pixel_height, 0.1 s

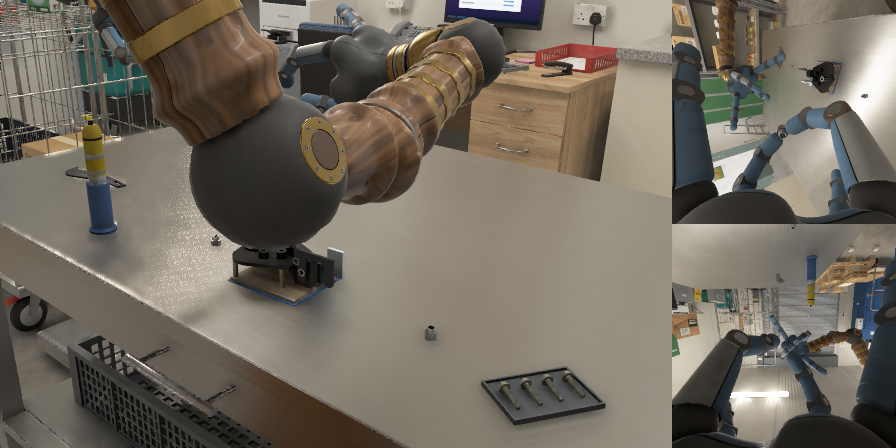R -48 207 1020, -72 28 63, -61 -70 -38, 24, tips 0 -22 179, 146 0 158, 0 22 179, -146 0 158. L -249 163 1145, 70 47 -53, -70 58 -40, 13, tips 0 17 162, 135 0 167, 0 -16 162, -134 0 167. Base. Camera 488, 0 37 93, 100 -1 0

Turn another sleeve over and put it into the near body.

R298084288509499508499t500501500i500500500m500500500r500500500 L203053316491502485498t500499499i500500500m500502499r500500501 B500500500
